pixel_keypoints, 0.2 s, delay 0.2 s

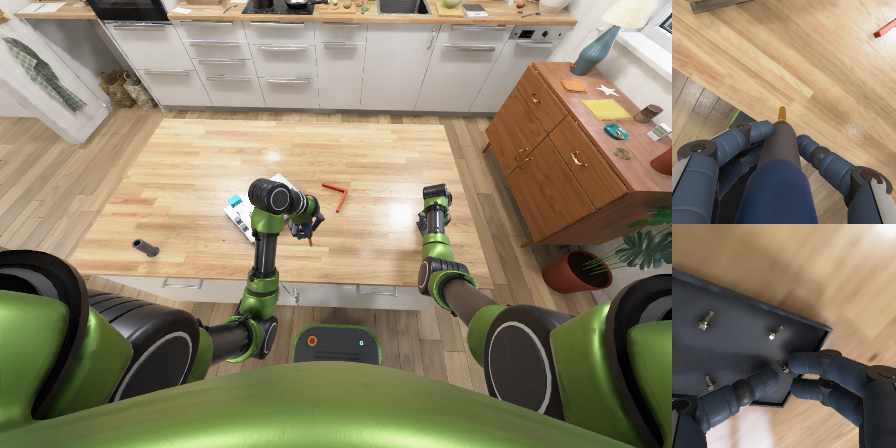R 413 -1 1004, 5 23 97, -65 -73 21, 8, tips 0 -13 129, 12 12 130, -12 12 130. L -89 19 723, 0 50 86, 88 -40 24, 19, tips 0 17 145, 12 -18 146, -12 -20 146. Base. Camera 876, 0 -50 -87

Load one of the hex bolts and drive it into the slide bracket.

R601489503592501504589497501t500504500i500495500m500495500 L467476499475505497468509501t500473487i500523489m500526488 B500500500
